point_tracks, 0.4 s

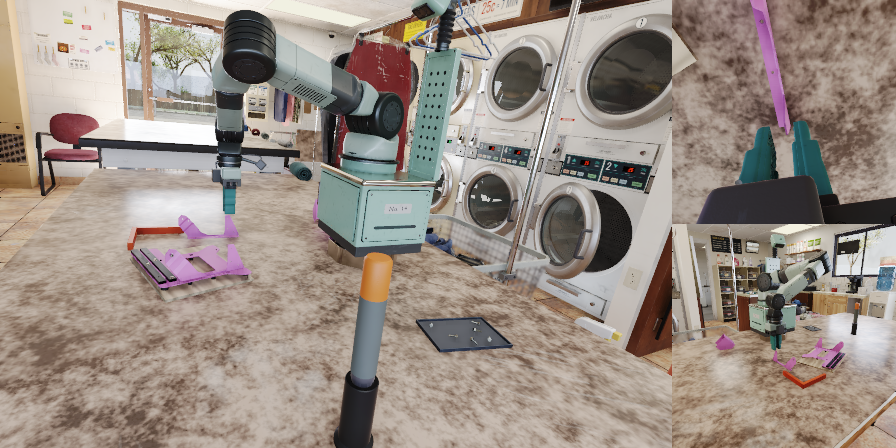R -308 -44 1056, -9 96 27, -41 -29 87, 18. Camera 371, 10 -95 -28
0: (228.4, 165.9, 1.023)
1: (229.1, 209.3, 1.040)
2: (226.9, 206.0, 1.073)

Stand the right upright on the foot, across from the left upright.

0: (227.8, 175.3, 1.032)
1: (228.4, 218.2, 1.048)
2: (226.3, 214.7, 1.081)
